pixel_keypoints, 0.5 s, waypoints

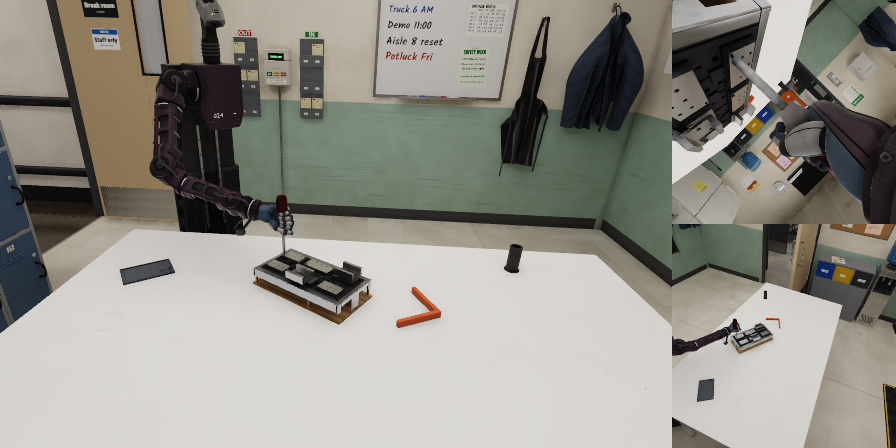R -133 17 1180, 57 43 -70, 79 -8 60, 0, tips 30 53 86, 16 29 60, 5 28 60, -7 24 57, -18 24 55. Base. Camera 671, 2 -91 -41

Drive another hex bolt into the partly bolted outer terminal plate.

R435483501451509501457509501t499502499i502509486m500511490r498511490l500511482 B500500500
